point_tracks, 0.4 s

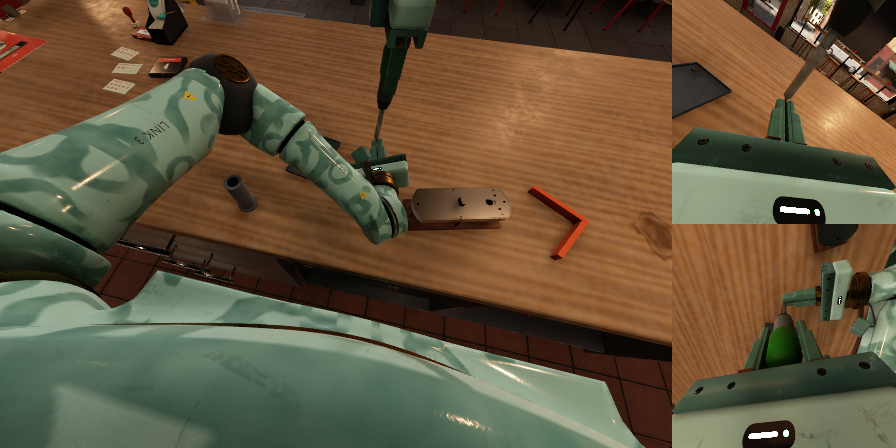R 90 -249 382, 0 41 91, -2 91 -41, 35. L 94 -178 510, 8 -81 58, 95 -11 -28, 2. Base. Camera 485, 0 -41 -91
0: (409.6, -22.3, 0.273)
1: (386.8, 67.1, 0.393)
2: (389.5, 87.7, 0.370)
10: (378.2, 182.0, 0.440)
11: (381.3, 143.9, 0.507)
12: (371.8, 145.8, 0.513)
base: (0.000, 0.000, 0.000)

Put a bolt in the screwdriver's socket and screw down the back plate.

0: (410.8, -21.7, 0.273)
1: (386.2, 69.4, 0.391)
2: (390.9, 86.1, 0.373)
10: (380.0, 181.5, 0.439)
11: (379.7, 144.6, 0.509)
12: (370.9, 144.8, 0.510)
